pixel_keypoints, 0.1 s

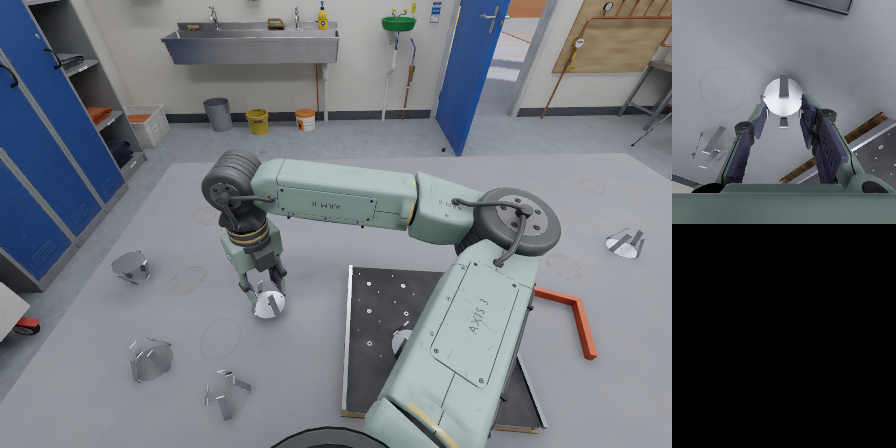R -139 123 573, 0 74 67, 78 -43 46, 43. Base. Camera 555, 0 -74 -67

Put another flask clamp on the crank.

R413500441412583450439561447 B500500500
